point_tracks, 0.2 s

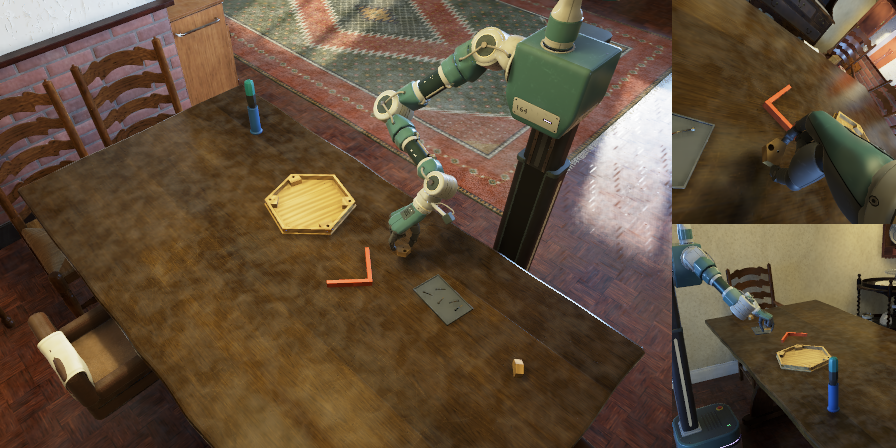R 195 63 1568, 2 70 72, -96 22 -18, 22, tips 15 21 124, 15 71 125, 7 45 62, -10 43 56, -22 41 51. Base. Camera 2011, -2 -69 -72
0: (404.1, 215.7, 1.482)
1: (407.9, 242.8, 1.572)
2: (394.5, 246.0, 1.564)
3: (0.015, 0.021, 0.124)
4: (0.015, 0.071, 0.125)
5: (0.007, 0.045, 0.062)
6: (-0.010, 0.043, 0.056)
7: (-0.022, 0.041, 0.051)
base: (0.000, 0.000, 0.000)

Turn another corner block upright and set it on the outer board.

0: (393.2, 208.0, 1.478)
1: (395.3, 236.5, 1.566)
2: (386.5, 238.0, 1.563)
3: (0.016, 0.031, 0.123)
4: (0.016, 0.061, 0.124)
6: (-0.010, 0.043, 0.055)
7: (-0.021, 0.041, 0.051)
